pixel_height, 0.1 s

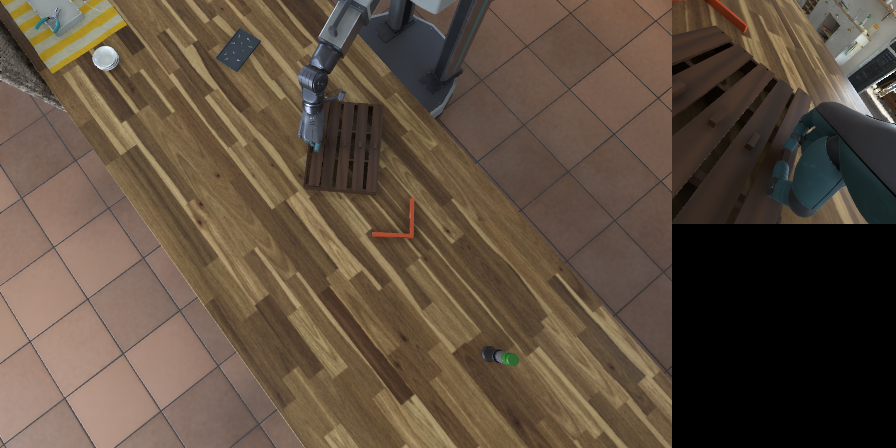R -82 1381 573, 2 100 2, -13 2 -99, 0, tips 18 33 104, 19 61 105, 7 32 70, -8 28 64, -17 31 57. Base. Camera 1434, -2 98 21, 100 2 0

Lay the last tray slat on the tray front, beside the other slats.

R317141046500500501500t500503498i501495498m500500500r500500499l500500500
